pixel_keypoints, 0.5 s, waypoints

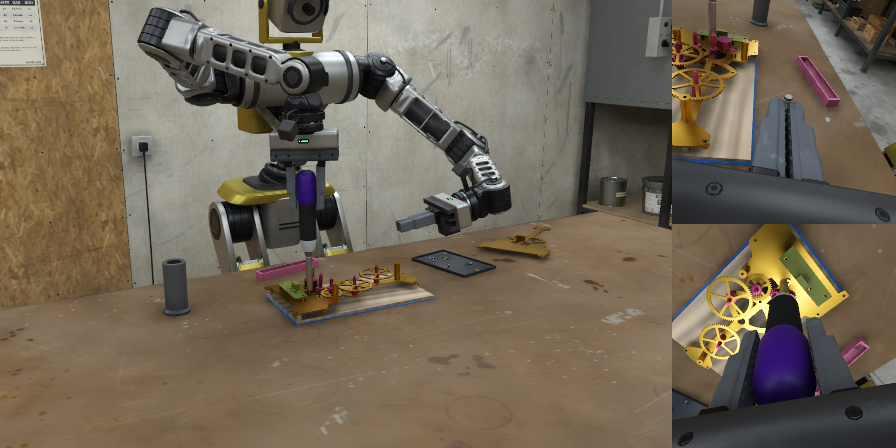R -49 -37 1176, 2 96 26, -100 1 4, 35. L 134 3 1379, -93 28 -24, -31 -24 92, 2. Base. Camera 450, -1 -97 -25

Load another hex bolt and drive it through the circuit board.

R468364501482469501456470501 L619475500563499502569504498 B500500500
